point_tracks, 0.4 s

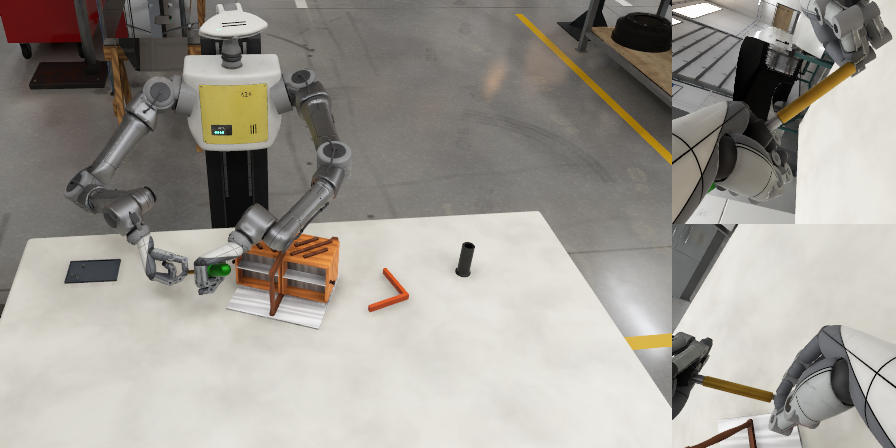R -400 129 1753, 94 26 20, -25 96 -9, 0, tips 19 44 123, 20 56 124, 7 47 75, -11 45 67. L -324 185 1648, -9 99 -7, 87 12 48, 0, tips 23 -65 115, 22 -42 71, 6 -40 72, -11 -39 64. Base. Camera 1333, 5 -80 -60
0: (140.5, 260.0, 1.728)
1: (186.5, 267.6, 1.754)
2: (184.5, 274.8, 1.752)
3: (0.019, 0.044, 0.123)
4: (0.020, 0.056, 0.124)
5: (0.007, 0.047, 0.075)
6: (-0.011, 0.045, 0.067)
10: (211.2, 248.9, 1.656)
11: (209.9, 296.7, 1.653)
12: (202.3, 296.2, 1.643)
13: (0.023, -0.065, 0.115)
14: (0.022, -0.042, 0.071)
15: (0.006, -0.040, 0.072)
16: (-0.011, -0.039, 0.064)
base: (0.000, 0.000, 0.000)

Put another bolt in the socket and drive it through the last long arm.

0: (141.2, 259.7, 1.729)
1: (187.2, 267.1, 1.754)
2: (185.2, 274.4, 1.752)
3: (0.019, 0.046, 0.121)
4: (0.020, 0.054, 0.123)
5: (0.007, 0.047, 0.074)
10: (210.9, 248.5, 1.657)
11: (210.0, 296.3, 1.652)
12: (202.3, 295.9, 1.643)
13: (0.025, -0.071, 0.110)
14: (0.022, -0.050, 0.061)
15: (0.006, -0.050, 0.065)
16: (-0.011, -0.047, 0.057)
